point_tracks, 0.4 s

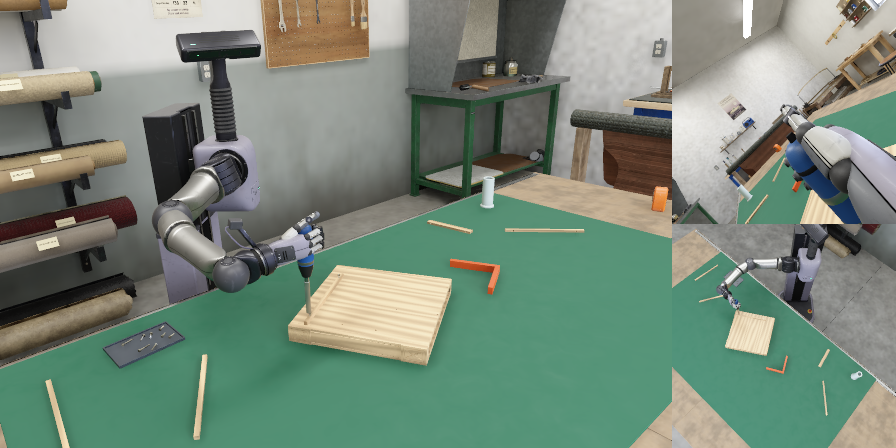R -63 4 1120, 27 -48 84, 95 1 -30, 0, tips 56 80 67, 18 50 80, 4 45 78, -11 46 77. Base. Camera 654, -4 -93 -37
0: (285.9, 254.4, 1.020)
1: (301.1, 224.7, 1.123)
2: (309.9, 224.8, 1.117)
3: (0.056, 0.080, 0.067)
4: (0.018, 0.050, 0.080)
5: (0.004, 0.045, 0.078)
6: (-0.011, 0.046, 0.077)
base: (0.000, 0.000, 0.000)

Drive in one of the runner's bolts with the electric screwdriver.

0: (286.6, 253.4, 1.023)
1: (301.7, 224.0, 1.127)
2: (310.5, 224.2, 1.121)
3: (0.054, 0.080, 0.067)
4: (0.018, 0.049, 0.078)
5: (0.005, 0.045, 0.076)
6: (-0.010, 0.046, 0.075)
